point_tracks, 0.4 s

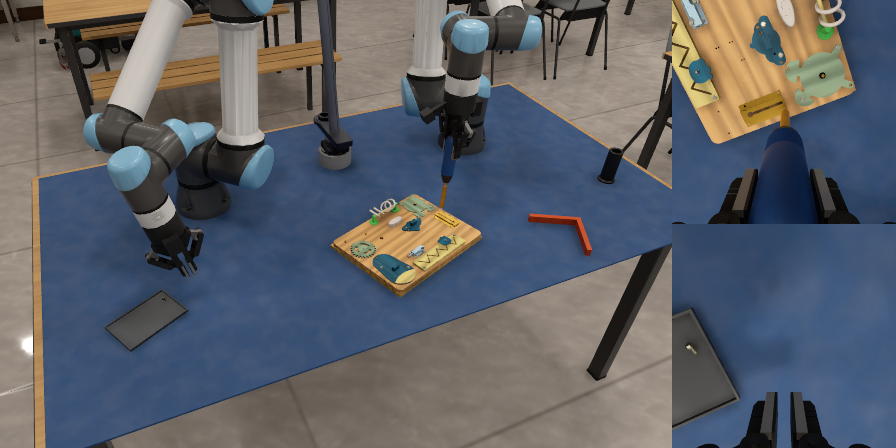R -324 91 1205, 20 71 67, 85 -47 24, 8. L 283 -189 1355, -1 78 63, -36 -59 72, 32. Camera 925, 1 -78 -63
0: (162.9, 225.5, 1.124)
1: (179.5, 268.0, 1.201)
2: (191.3, 261.7, 1.208)
10: (458.6, 100.5, 1.280)
11: (445.9, 140.4, 1.374)
12: (456.8, 150.9, 1.336)

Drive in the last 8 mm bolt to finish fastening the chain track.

0: (147.8, 228.5, 1.142)
1: (163.2, 277.2, 1.199)
2: (174.8, 270.1, 1.213)
10: (458.6, 100.0, 1.279)
11: (449.2, 143.1, 1.361)
12: (453.4, 147.2, 1.347)
